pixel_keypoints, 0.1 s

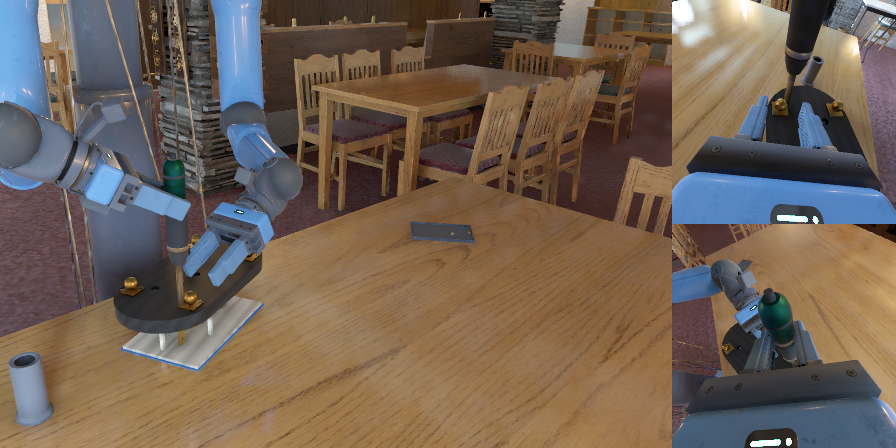R -224 -29 844, 74 34 59, 45 40 -80, 29. L -202 71 931, -48 67 -57, -86 -23 46, 44. Base. Camera 573, 3 -92 -38

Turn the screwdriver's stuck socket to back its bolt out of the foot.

R258418503338465491342473519 L412490500353559499383574502 B500500500
